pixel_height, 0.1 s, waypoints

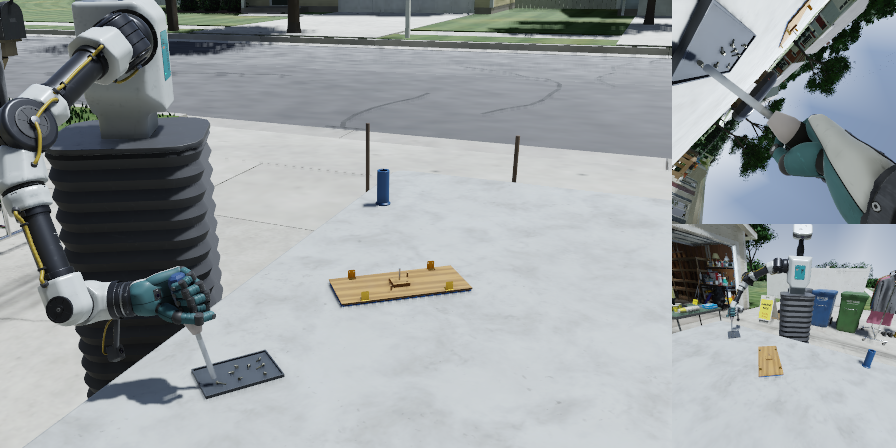R -220 520 982, 77 -10 -63, 63 -1 77, 0, tips 36 63 103, 20 36 70, 6 34 70, -9 31 64, -22 30 63. Base. Camera 692, 0 35 94, 100 1 0

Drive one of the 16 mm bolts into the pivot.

R207309170500500499500t499502499i500510486m500511492r498513491l501509483 B500499500
